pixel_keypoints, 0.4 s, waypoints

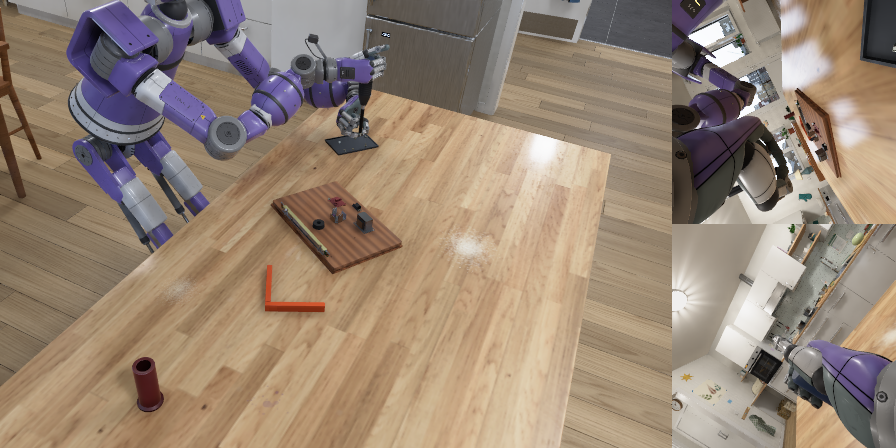R 124 -456 1589, 70 -45 55, 71 46 -54, 0, tips 66 95 80, 22 42 81, 5 40 79, -11 37 76. L 73 -254 1682, 47 70 -53, 86 -24 45, 0, tips 17 -40 106, 19 -53 107, 6 -45 63, -10 -43 55. Base. Camera 1717, 8 -78 -62

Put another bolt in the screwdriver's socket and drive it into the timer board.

R514269500542247500547251500t498501500i500501494m500502495r500500496 L504329500t500497499i501505497m500500500r500501501 B500500500
